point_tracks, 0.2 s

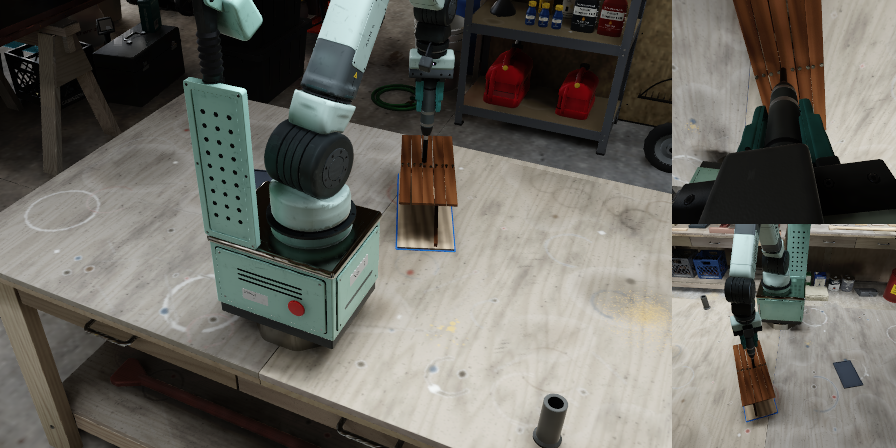R 208 -268 1607, 1 82 57, 100 4 -7, 31. Camera 1003, -1 -81 -58
0: (431.1, 52.7, 1.539)
1: (415.9, 103.4, 1.609)
2: (438.8, 104.0, 1.606)

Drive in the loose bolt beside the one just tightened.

0: (431.4, 52.3, 1.537)
1: (423.2, 103.2, 1.607)
2: (432.2, 103.5, 1.605)
